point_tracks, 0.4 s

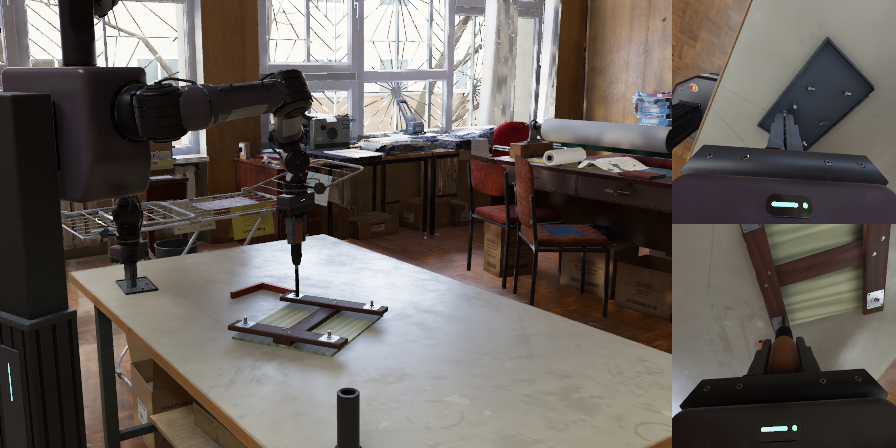R -106 38 1978, 1 98 20, -58 17 -80, 34. L -604 176 2184, 1 98 21, 49 -18 85, 2. Base. Camera 651, 0 -98 -21
0: (294.7, 193.0, 1.953)
1: (301.7, 235.4, 2.000)
2: (289.2, 239.2, 1.956)
10: (127.9, 243.0, 2.159)
11: (133.2, 281.6, 2.193)
12: (127.9, 283.4, 2.174)
base: (0.000, 0.000, 0.000)

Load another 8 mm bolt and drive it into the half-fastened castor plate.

0: (294.8, 194.5, 1.953)
1: (298.0, 237.9, 1.987)
2: (293.2, 239.5, 1.971)
10: (135.5, 235.3, 2.143)
11: (143.3, 274.7, 2.171)
12: (136.9, 276.1, 2.159)
